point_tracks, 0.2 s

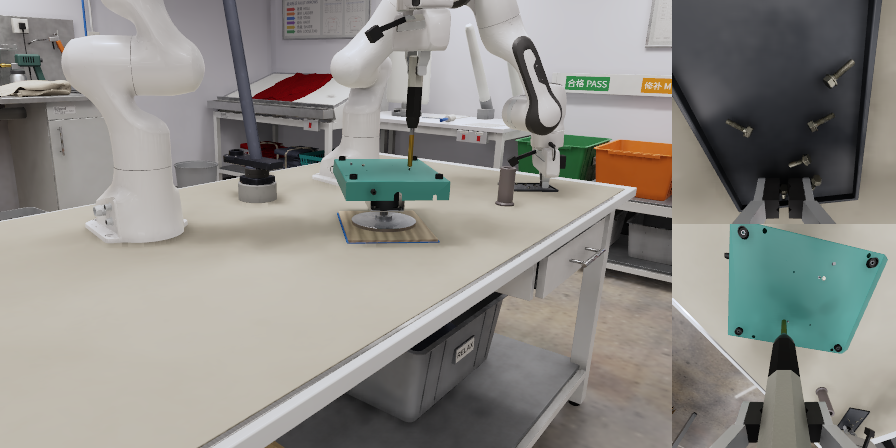R 163 -313 1123, 0 96 29, -27 -28 92, 28. L 612 -120 1634, 3 96 27, 15 -27 95, 6. Camera 345, 2 -96 -28
0: (418.1, 4.2, 1.088)
1: (420.7, 68.1, 1.101)
2: (411.0, 67.7, 1.145)
10: (546.1, 141.1, 1.602)
11: (542.3, 181.2, 1.647)
12: (544.2, 183.0, 1.622)

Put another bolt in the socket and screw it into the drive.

0: (418.5, 4.0, 1.089)
1: (418.2, 67.8, 1.114)
2: (414.1, 67.6, 1.133)
10: (546.0, 141.1, 1.602)
11: (542.3, 181.2, 1.646)
12: (544.0, 182.8, 1.623)
